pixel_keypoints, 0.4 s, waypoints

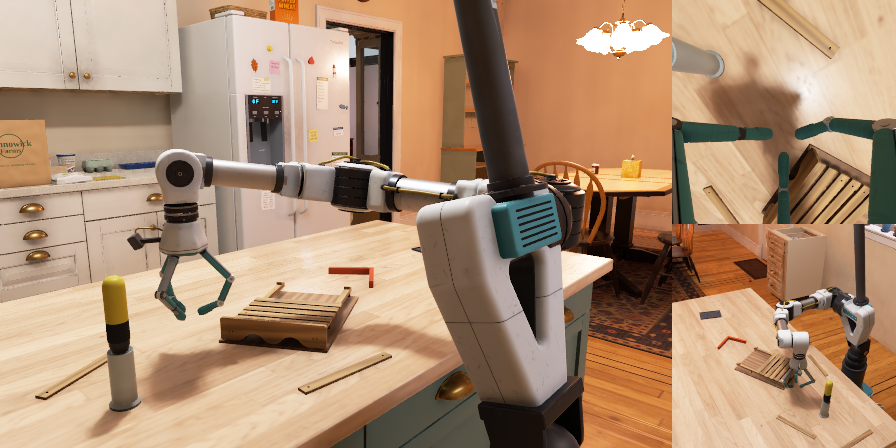R -276 192 978, 1 98 20, 23 -20 95, 32, tips 0 -23 167, 19 11 167, -20 11 168. Base. Camera 446, -1 -98 -20

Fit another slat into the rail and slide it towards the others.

R404569478407671474408652483t500499500i502501500m499501500 B500500500
